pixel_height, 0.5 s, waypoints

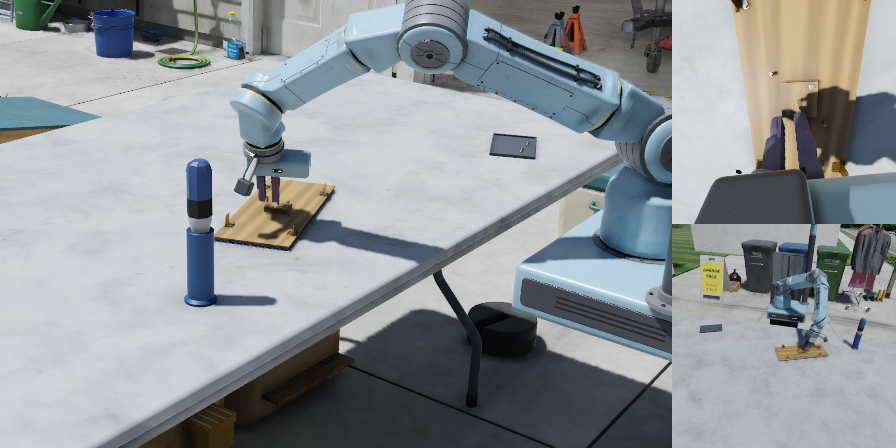R -97 636 1726, 3 94 33, 100 0 -8, 11. Base. Camera 680, 1 37 93, 100 -4 0

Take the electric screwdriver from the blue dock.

R265186056500500500500
